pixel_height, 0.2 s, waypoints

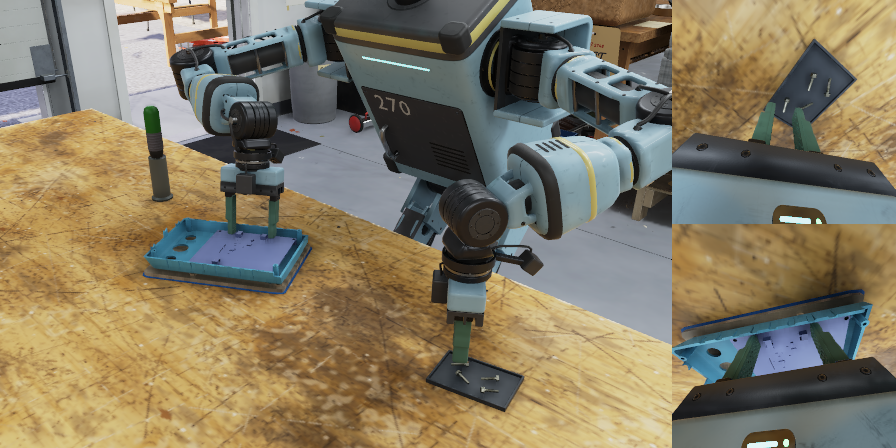R -166 558 1133, -5 98 -20, 97 0 -23, 71. L 171 561 760, 0 100 0, -17 0 -98, 25. Base. Camera 597, 0 44 90, 100 1 0

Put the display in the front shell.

R251229037500500500501 L459346036 B500500500
